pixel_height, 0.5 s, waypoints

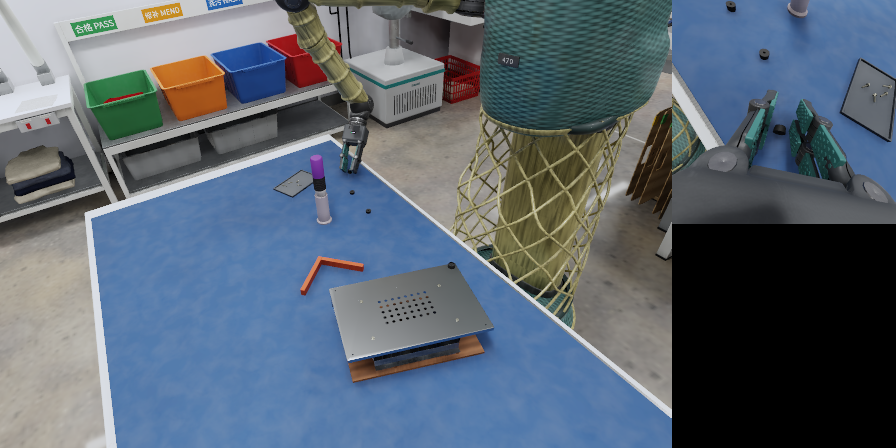R -26 798 1348, -27 70 -67, -93 0 38, 28. Base. Camera 831, -6 61 79, 100 9 0

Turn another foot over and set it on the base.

R347169028562500475504 B500500500
